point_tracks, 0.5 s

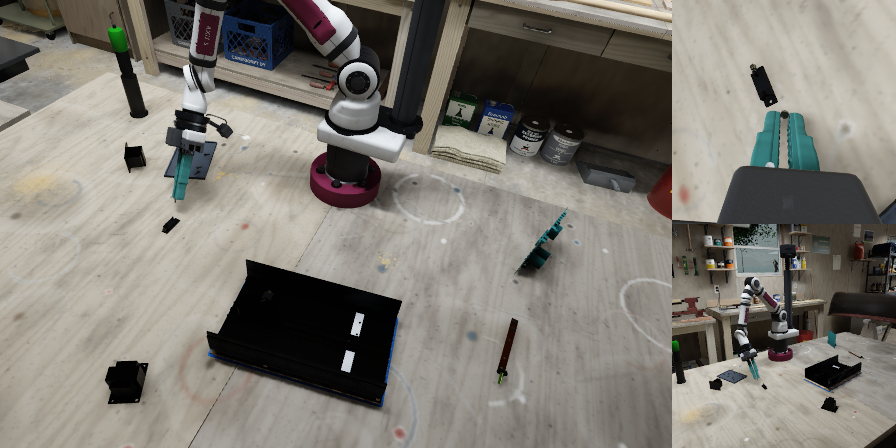R -338 -66 901, -24 95 19, -62 -30 73, 6. Camera 1432, 8 -69 -72
0: (187.7, 137.1, 0.879)
1: (179.9, 193.8, 0.892)
2: (175.7, 190.8, 0.911)

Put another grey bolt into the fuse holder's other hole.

0: (182.0, 145.9, 0.850)
1: (181.6, 203.3, 0.884)
2: (173.8, 200.9, 0.889)
